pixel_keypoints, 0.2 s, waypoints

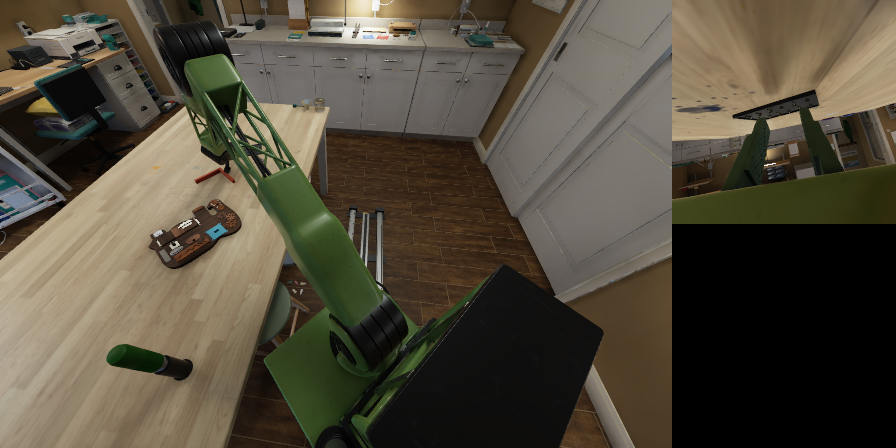R -488 -355 1151, -3 -24 97, -100 4 -2, 40. Base. Camera 710, 0 -63 -78

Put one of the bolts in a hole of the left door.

R399387538412386532400387529 B500500500
